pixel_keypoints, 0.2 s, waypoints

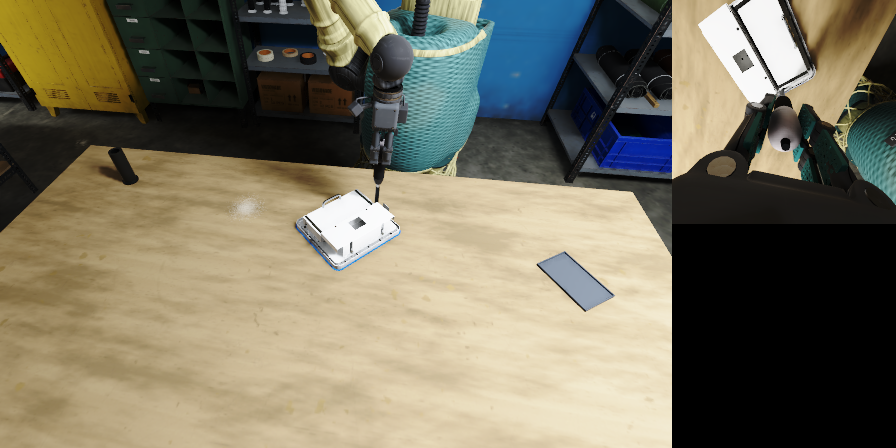R 112 -178 905, 0 68 73, 14 -72 68, 32. Base. Camera 750, -1 -68 -73

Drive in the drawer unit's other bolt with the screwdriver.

R549325499543400503544384496 B500500500
